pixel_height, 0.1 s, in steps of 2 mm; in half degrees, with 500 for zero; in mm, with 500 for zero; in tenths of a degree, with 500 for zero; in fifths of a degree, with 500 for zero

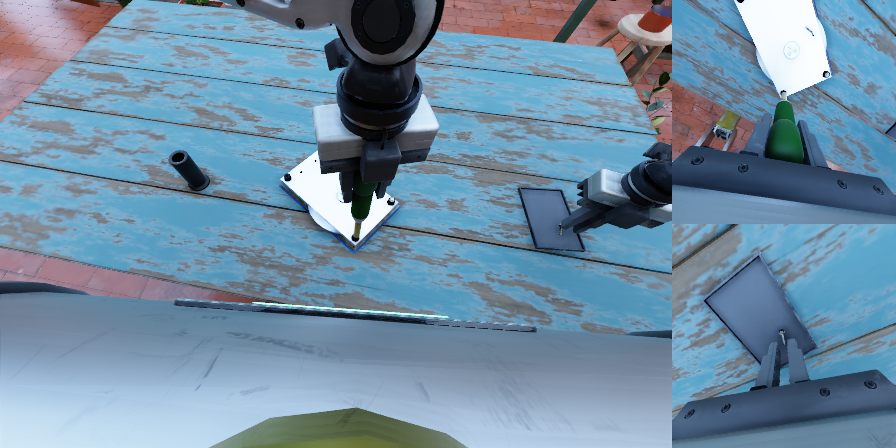R 469 438 212, 0 100 0, 91 0 -41, 12. L 37 281 188, 1 100 -1, 99 -1 15, 34. Base. Head 4 64. Camera 1237, 0 90 44, 100 0 0

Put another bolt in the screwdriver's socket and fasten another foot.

R573224399 L362189479500500500466 B500500500
